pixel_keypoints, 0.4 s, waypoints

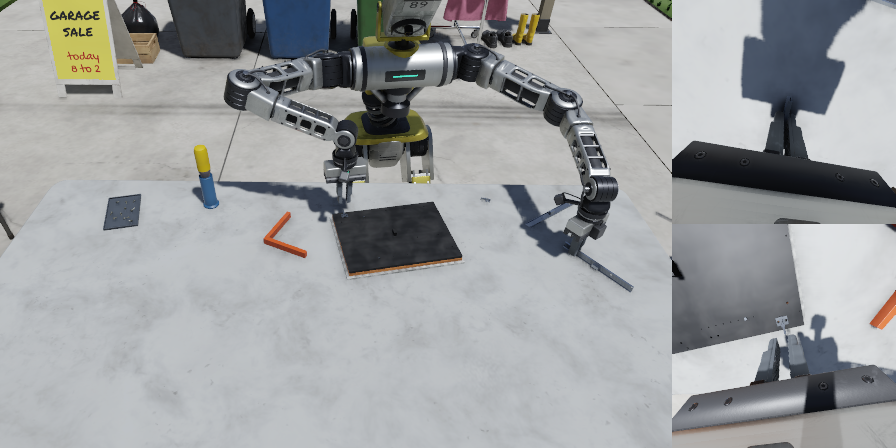R 23 -74 1450, -1 76 65, -98 12 -15, 13. L 653 71 1381, 0 75 66, 83 -36 42, 4. Base. Camera 978, 0 -75 -66

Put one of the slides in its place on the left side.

R509407498514458498502460498 L757460472743512473739515476 B500500500
